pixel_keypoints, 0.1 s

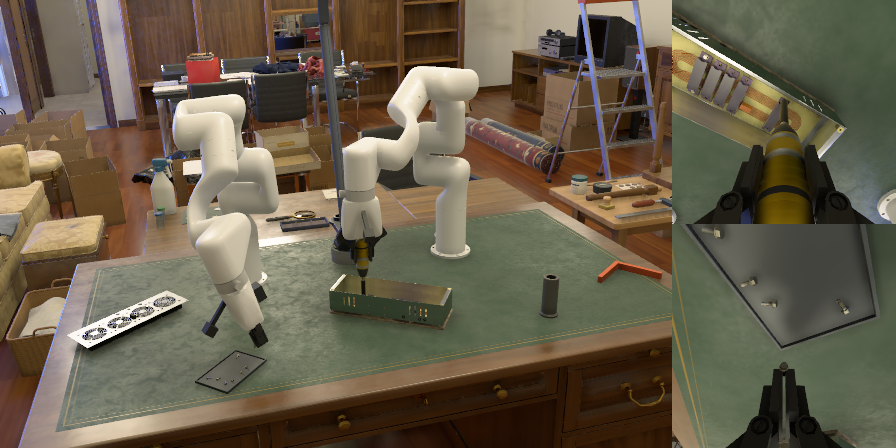R -184 263 1535, 33 84 42, -50 -22 83, 2. L 68 72 1694, 5 93 36, -98 11 -14, 33. Camera 856, -5 -93 -36

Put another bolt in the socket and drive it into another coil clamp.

R408607500435663506431662500 L523473499521539500529537497
